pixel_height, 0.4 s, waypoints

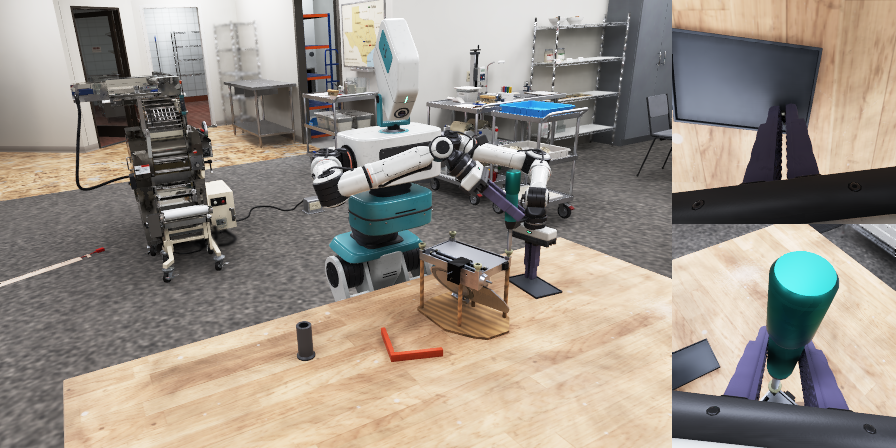R 446 454 1275, 74 63 -24, -31 0 -95, 31. L 588 753 1521, 0 100 0, -57 0 82, 6. Base. Camera 768, -2 34 94, 100 5 0

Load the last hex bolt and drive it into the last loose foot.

R517214308500500501469 L530272020500500500494 B500500500
